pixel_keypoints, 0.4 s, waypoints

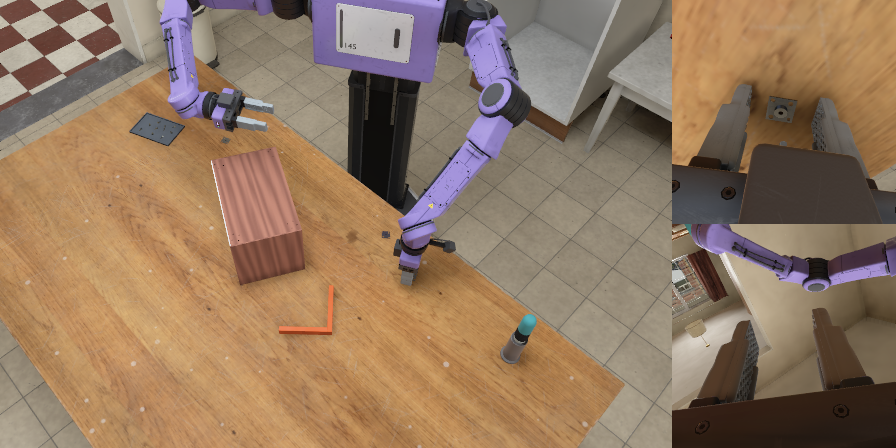R -174 -264 1466, 97 23 -13, 26 -87 42, 44. L 193 125 1566, 1 59 81, 29 -78 56, 51. Base. Camera 2122, 0 -59 -81

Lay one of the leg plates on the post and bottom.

R384326500 L576532502573556500568585503 B500500500
